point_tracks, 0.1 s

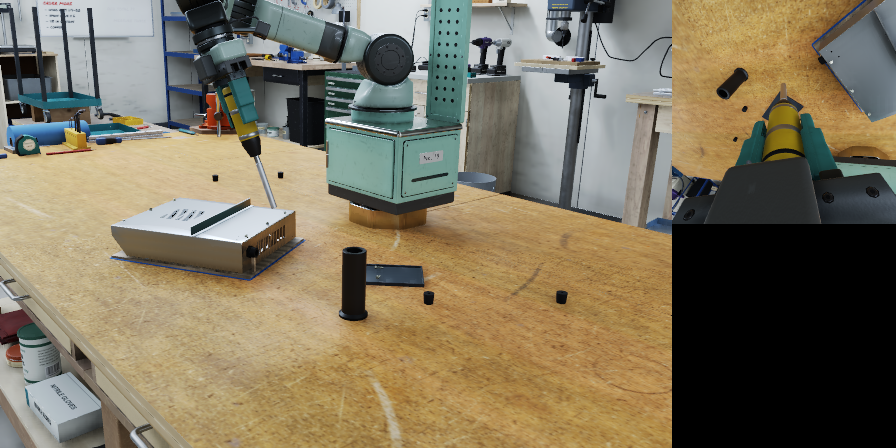R -160 -183 1141, 32 93 17, -56 4 82, 36. Camera 1217, 1 -96 -29
0: (217.4, 48.2, 1.120)
1: (249.3, 113.6, 1.118)
2: (234.7, 119.2, 1.164)

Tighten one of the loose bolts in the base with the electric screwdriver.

0: (193.4, 56.5, 1.157)
1: (226.5, 117.9, 1.154)
2: (216.5, 123.7, 1.193)
